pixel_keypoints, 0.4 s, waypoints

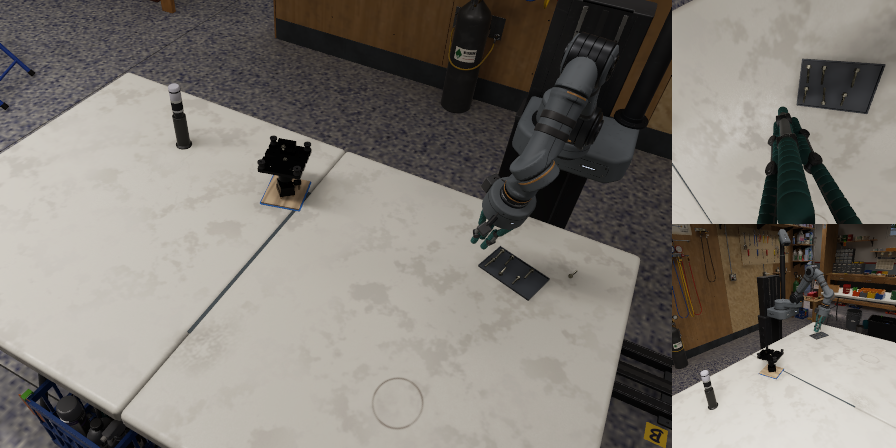R 349 37 1404, -14 49 86, 99 8 11, 15. Base. Camera 1098, 4 -71 -71

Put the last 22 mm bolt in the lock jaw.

R690519505673563502688566494 B500500500
